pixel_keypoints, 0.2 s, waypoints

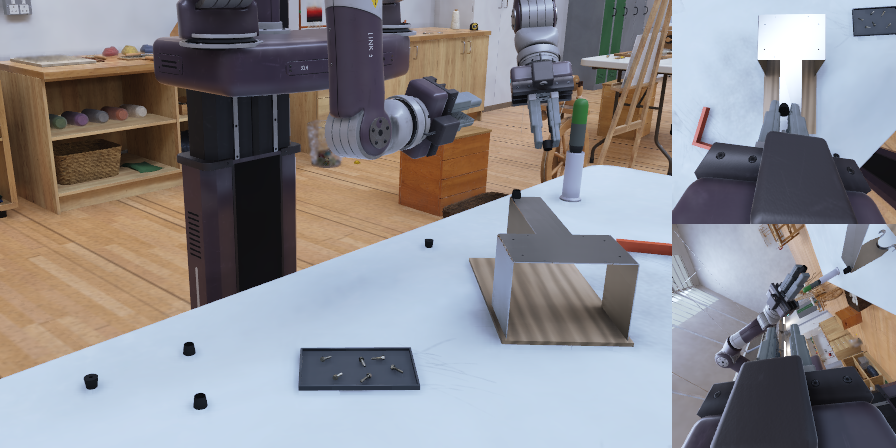R 183 -162 1014, 70 -23 68, -25 81 53, 19. L 337 -137 1146, 1 95 -31, -98 7 20, 15. Base. Camera 1231, 1 -95 -32

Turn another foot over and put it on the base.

R576344500634305497623351502 L704275491687361476700364478 B500500500
